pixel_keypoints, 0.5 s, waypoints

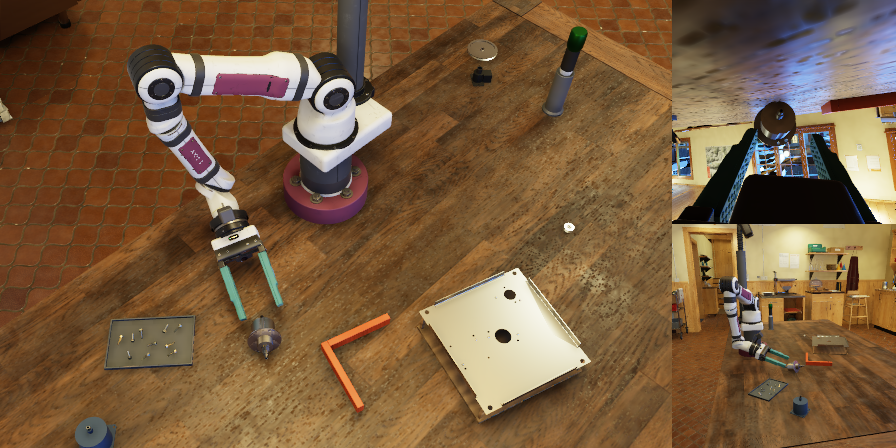R -132 143 1241, 36 90 -26, 93 -36 4, 56. Camera 1880, 2 -61 -79

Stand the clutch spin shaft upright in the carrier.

R404536502401642506442622500
